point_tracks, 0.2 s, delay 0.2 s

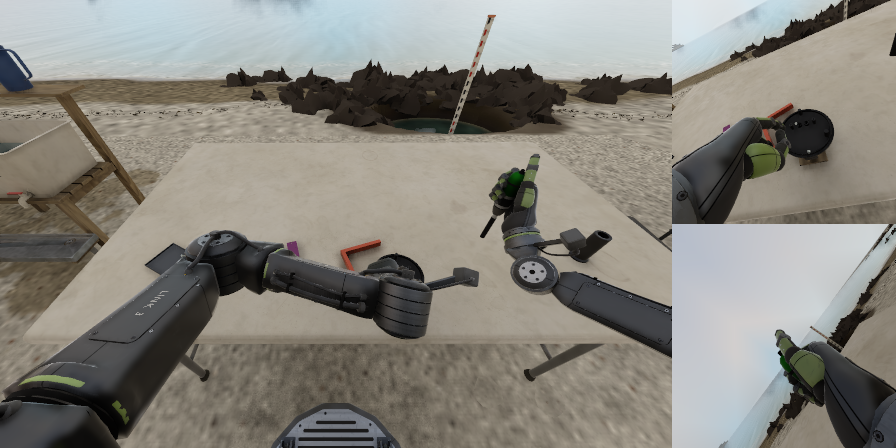R 333 -109 518, -60 -71 36, 80 -56 21, 0, tips 65 95 79, 22 45 80, 5 35 68, -11 32 65, -29 47 75. L 124 150 515, 25 64 73, 22 69 -69, 0, tips 33 -78 94, 29 -110 122, 6 -41 64, -10 -38 59, -22 -38 55. Base. Head 0 45. Camera 585, 0 -71 -71
0: (537.6, 211.3, 0.474)
1: (484.5, 175.4, 0.516)
2: (490.6, 170.7, 0.520)
3: (0.065, 0.095, 0.079)
4: (0.022, 0.045, 0.080)
5: (0.005, 0.035, 0.068)
6: (-0.011, 0.032, 0.065)
7: (-0.029, 0.047, 0.075)
10: (387.3, 263.9, 0.428)
11: (394.1, 296.5, 0.508)
12: (390.6, 288.3, 0.522)
13: (0.033, -0.078, 0.094)
14: (0.029, -0.110, 0.122)
15: (0.006, -0.041, 0.064)
16: (-0.010, -0.038, 0.059)
17: (-0.022, -0.038, 0.055)
base: (0.000, 0.000, 0.000)
head: (0.001, 0.786)

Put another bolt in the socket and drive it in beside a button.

0: (540.6, 210.0, 0.474)
1: (489.1, 172.6, 0.519)
2: (495.7, 168.2, 0.522)
3: (0.064, 0.095, 0.080)
4: (0.022, 0.046, 0.080)
6: (-0.011, 0.033, 0.064)
10: (387.3, 264.0, 0.428)
11: (394.2, 296.5, 0.508)
12: (390.6, 288.3, 0.522)
13: (0.032, -0.078, 0.095)
16: (-0.010, -0.038, 0.058)
